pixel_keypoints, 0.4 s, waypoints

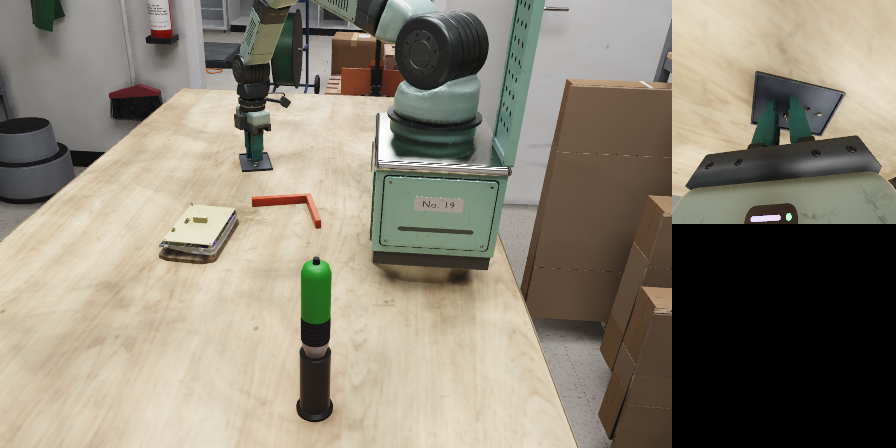R -213 -181 1474, -3 88 47, 60 39 -70, 18. Camera 563, 3 -88 -47

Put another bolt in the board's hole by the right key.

R416330501
